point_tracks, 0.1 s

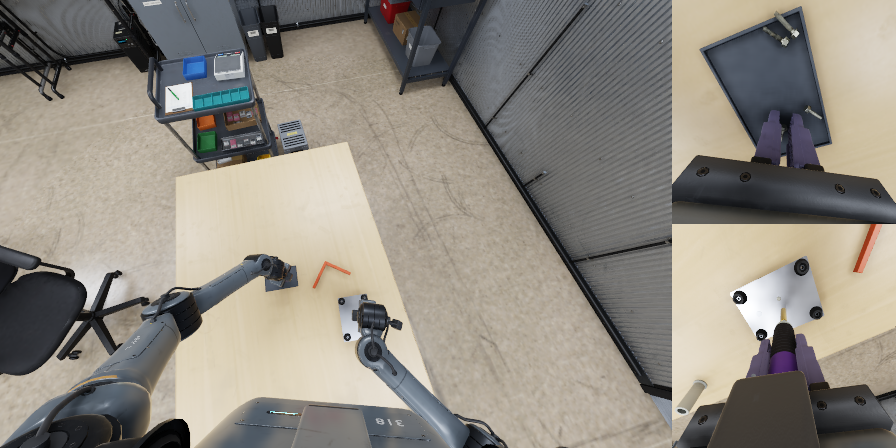R 96 324 789, 0 36 93, 7 -93 36, 29. L -228 243 1021, 1 36 93, 34 -88 34, 13. Base. Camera 1055, 0 -36 -93
0: (366.8, 315.6, 0.677)
1: (362.1, 322.5, 0.780)
2: (362.5, 307.4, 0.798)
10: (278.7, 272.2, 0.909)
11: (286.5, 272.8, 1.026)
12: (283.5, 279.9, 1.015)
base: (0.000, 0.000, 0.000)

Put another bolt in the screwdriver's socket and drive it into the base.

0: (366.9, 315.5, 0.677)
1: (362.3, 318.0, 0.785)
2: (362.5, 311.8, 0.792)
10: (278.8, 272.1, 0.909)
11: (286.6, 272.8, 1.026)
12: (283.6, 279.8, 1.015)
